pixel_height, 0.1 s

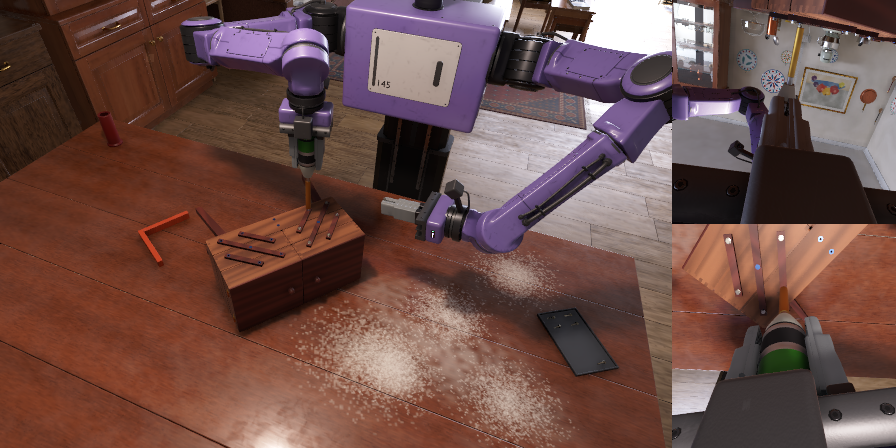R -44 495 706, 0 100 0, -99 0 12, 37. L 121 554 638, -87 14 46, -47 0 -88, 2. Base. Camera 785, 2 69 73, 100 -3 0

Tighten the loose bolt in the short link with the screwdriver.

R306161285500500500490 L388205230500500500498 B500500500
